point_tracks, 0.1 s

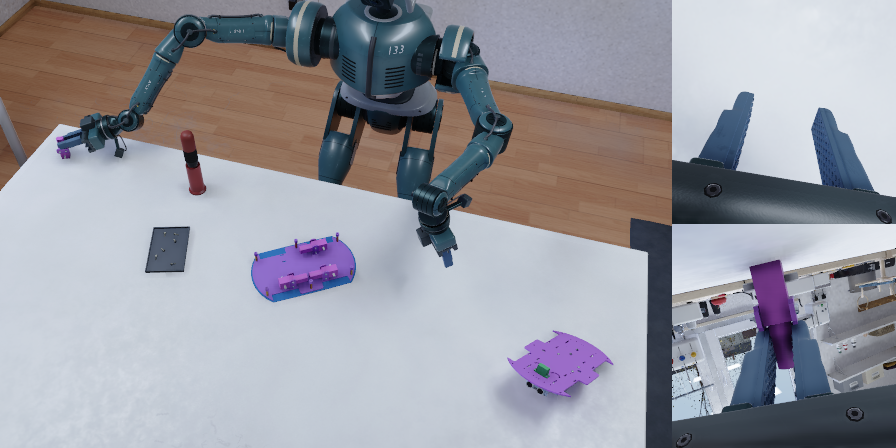R -777 -232 1992, -95 29 9, 16 73 -66, 14. L 255 71 1665, 26 59 77, 31 70 -64, 46. Base. Camera 1378, 0 -67 -74
0: (101.0, 128.7, 1.981)
1: (62.7, 137.6, 2.003)
2: (61.5, 145.3, 1.981)
10: (434.8, 223.1, 1.572)
11: (448.1, 262.9, 1.643)
12: (436.8, 242.8, 1.686)
base: (0.000, 0.000, 0.000)

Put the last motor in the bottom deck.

0: (99.9, 125.3, 1.972)
1: (61.2, 135.8, 1.989)
2: (60.5, 140.5, 1.976)
